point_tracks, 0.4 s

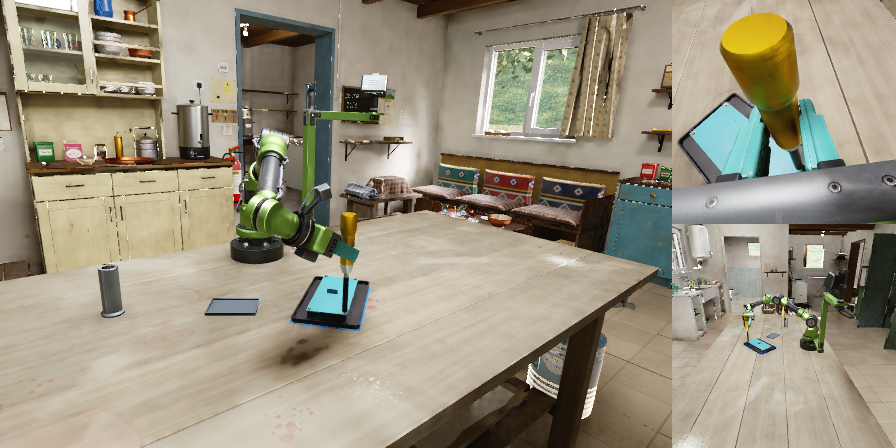R 22 58 845, 68 34 65, 61 22 -76, 29. Camera 438, 3 -97 -25
0: (303.9, 232.0, 0.767)
1: (338.3, 247.4, 0.864)
2: (353.0, 253.9, 0.826)

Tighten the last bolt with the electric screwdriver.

0: (304.1, 233.9, 0.769)
1: (342.5, 251.0, 0.855)
2: (348.6, 253.7, 0.839)
